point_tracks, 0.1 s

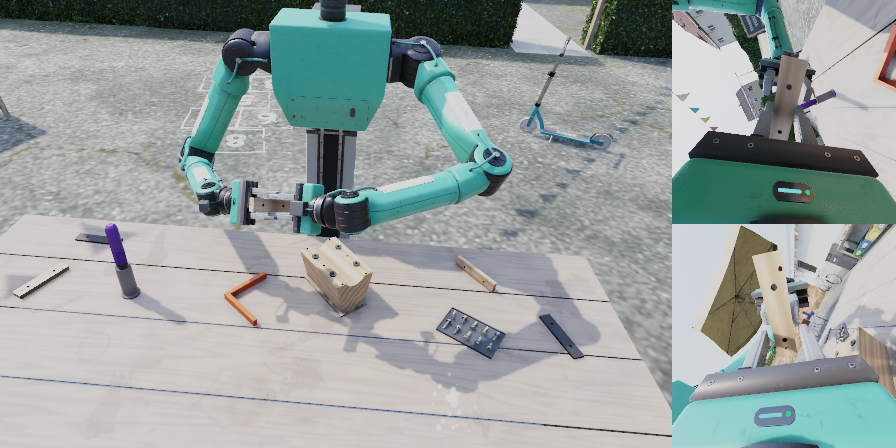R -150 -45 1114, 85 10 -51, -8 100 6, 46. L -143 -43 1079, -85 -10 52, -8 100 6, 29. Base. Camera 1659, 4 -81 -59
0: (236.1, 200.8, 1.176)
1: (273.9, 190.9, 1.112)
2: (271.9, 217.9, 1.116)
10: (316.3, 208.7, 1.016)
11: (273.2, 215.2, 1.080)
12: (274.7, 194.1, 1.077)
base: (0.000, 0.000, 0.000)

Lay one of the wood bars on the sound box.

0: (231.2, 200.4, 1.185)
1: (268.4, 190.5, 1.122)
2: (266.5, 217.3, 1.125)
10: (317.5, 208.8, 1.014)
11: (274.7, 208.9, 1.077)
12: (275.3, 200.4, 1.076)
